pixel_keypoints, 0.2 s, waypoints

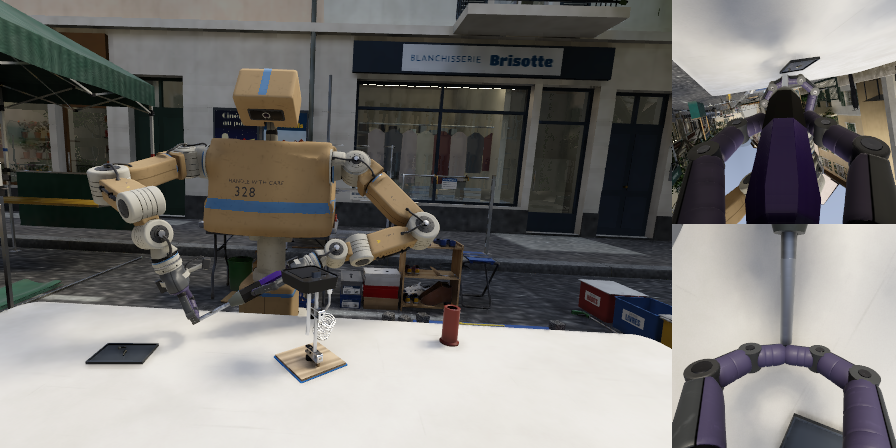R -338 236 828, 31 90 30, 40 16 -90, 0, tips 0 -5 129, 0 5 129. L -208 170 878, -87 37 -32, 34 -1 -94, 27, tips 0 23 145, 0 -21 146. Base. Camera 409, 4 -99 -14

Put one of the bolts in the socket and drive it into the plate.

R340580500362639504362646496t500490501i500509501 L461568500419598508418594492t500475488i500536482 B500500500
